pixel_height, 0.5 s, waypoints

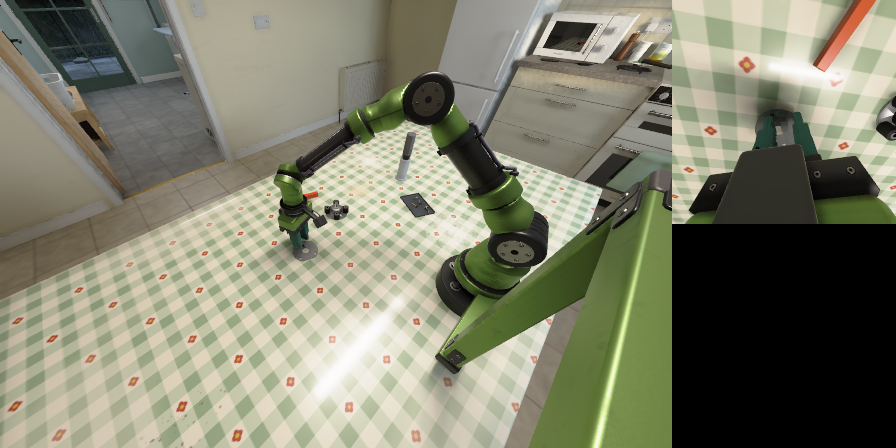R -106 519 429, 0 100 0, 45 0 89, 26. Camera 547, 0 73 69, 100 0 0

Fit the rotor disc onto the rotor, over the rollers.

R300241017500500500474
